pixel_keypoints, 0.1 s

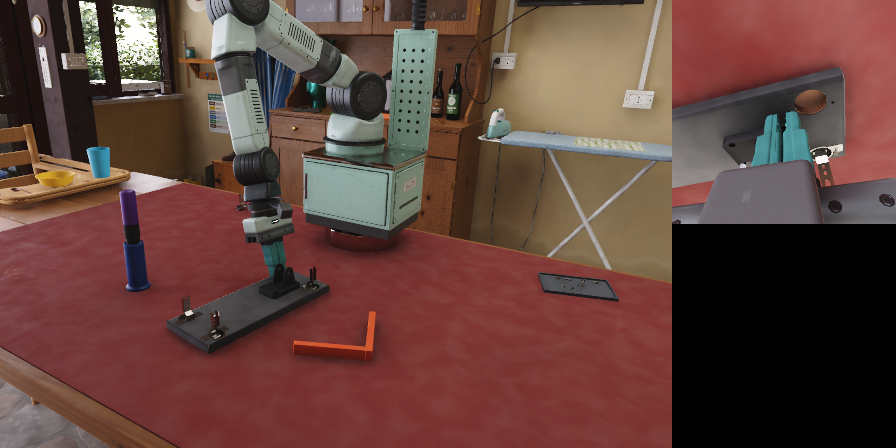R -124 100 1048, 18 97 14, 69 -23 69, 6. Camera 1240, 2 -94 -33

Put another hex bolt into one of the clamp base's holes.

R430488502438571503445567498
